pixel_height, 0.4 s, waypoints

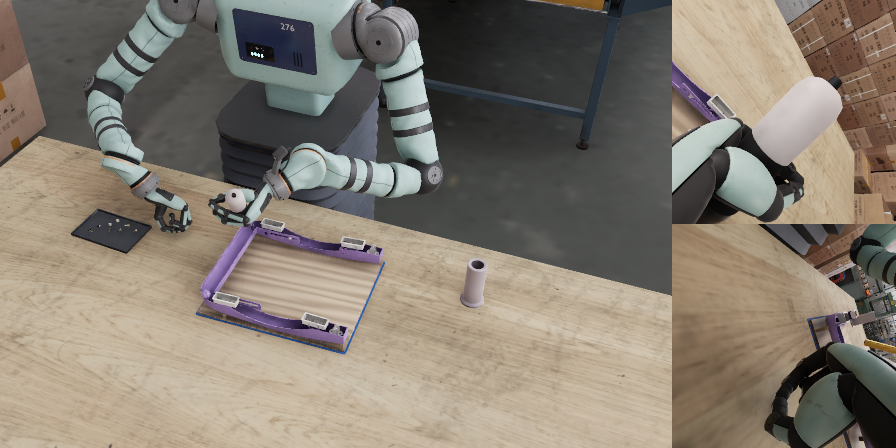R -350 1125 1302, -1 95 -30, 100 1 0, 0, tips 15 34 90, 16 44 92, 5 38 53. L -231 942 1172, -100 -7 1, 5 -61 79, 0, tips 13 -31 102, 17 -37 103, 4 -35 101. Base. Camera 1132, 0 64 77, 100 -1 0

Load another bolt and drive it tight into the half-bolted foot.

R176236000500500500500t502512493i501489493m500500501 L170224156529508503500t506483494i497522486m500500500 B501500500
